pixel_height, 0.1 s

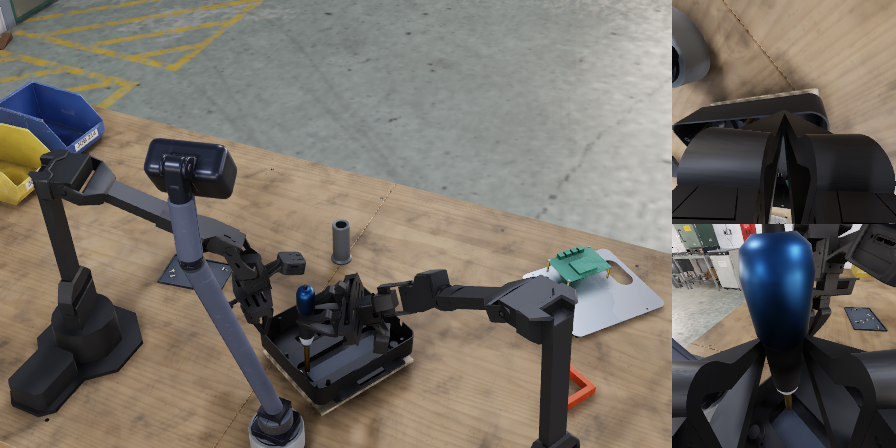R -76 1107 1101, -95 31 9, 9 0 100, 29. L -157 1182 1141, 21 97 -9, -34 16 92, 0. Camera 1282, -1 63 78, 100 2 0

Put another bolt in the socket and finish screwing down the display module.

R304316174501500500495 L264329100500500500500
